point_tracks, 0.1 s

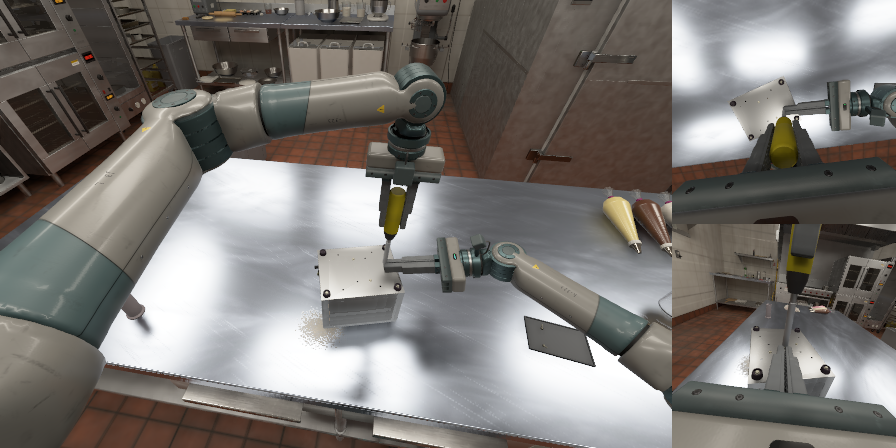R 131 103 713, -96 8 27, 15 -68 72, 2. L 119 -7 610, 0 72 69, 99 11 -11, 32. Camera 751, 0 -72 -69
0: (439.3, 263.0, 0.680)
1: (387.8, 268.3, 0.705)
2: (387.9, 261.4, 0.721)
10: (400.6, 171.5, 0.527)
11: (404.1, 220.9, 0.607)
12: (379.1, 218.2, 0.613)

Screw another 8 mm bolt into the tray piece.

0: (439.4, 263.0, 0.680)
1: (387.8, 270.8, 0.700)
2: (388.1, 259.2, 0.726)
10: (400.5, 171.1, 0.526)
11: (401.8, 220.3, 0.607)
12: (381.4, 218.2, 0.612)
